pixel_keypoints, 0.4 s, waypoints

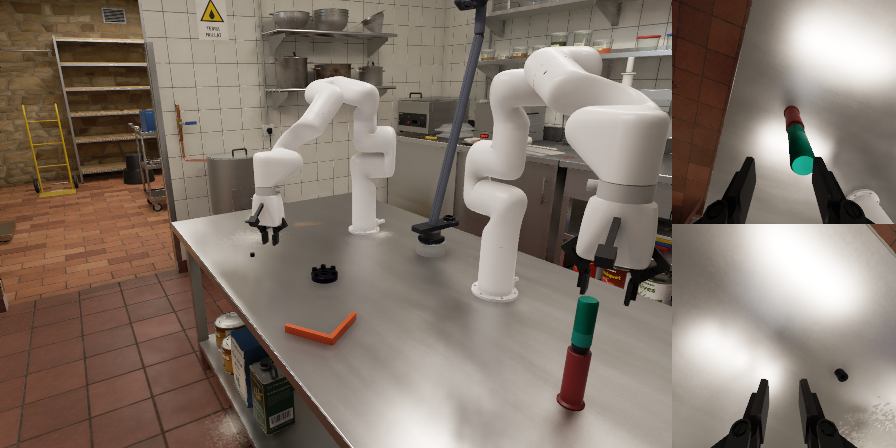R -220 44 1471, 2 95 31, -93 -10 35, 30. L 449 102 727, 2 95 31, -78 -18 60, 56. Camera 584, -2 -95 -31

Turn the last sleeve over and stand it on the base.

R413471536422522536410520536 L781487500742581500795600500
